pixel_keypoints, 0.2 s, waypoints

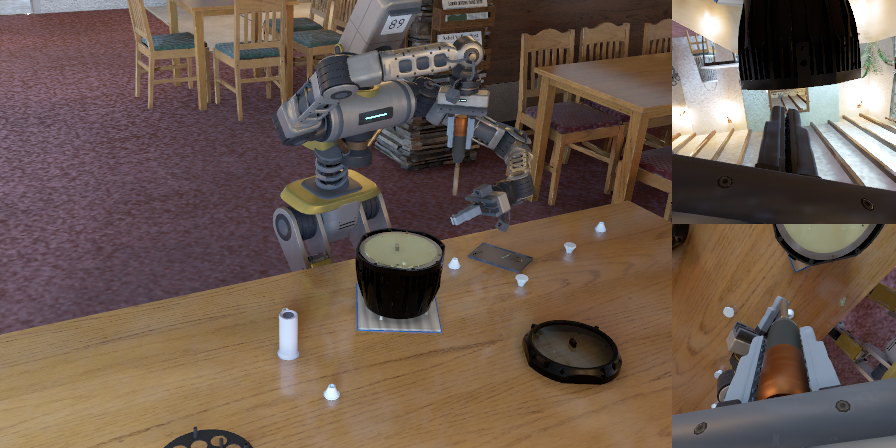R 285 -188 1793, -2 90 43, -97 -11 19, 31. L 297 -12 1901, -83 42 -37, 44 9 -89, 2. Base. Camera 991, 2 -90 -44

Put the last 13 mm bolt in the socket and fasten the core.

R626300500625377501618375498 L654461498620488496616486492 B500500500
